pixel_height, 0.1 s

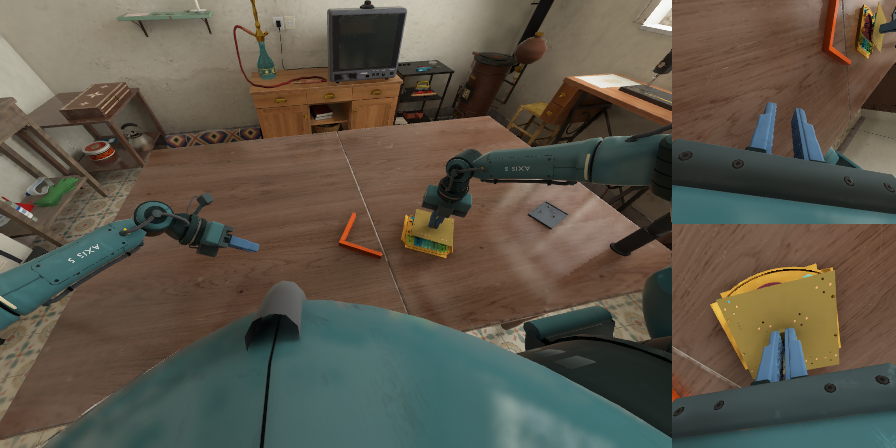R 295 520 427, 1 100 1, 93 0 -36, 5. L -219 485 319, 69 71 14, 70 -61 -37, 20. Base. Camera 579, 0 77 63, 100 0 0

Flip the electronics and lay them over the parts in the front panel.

R432223056500500500495 L250246094
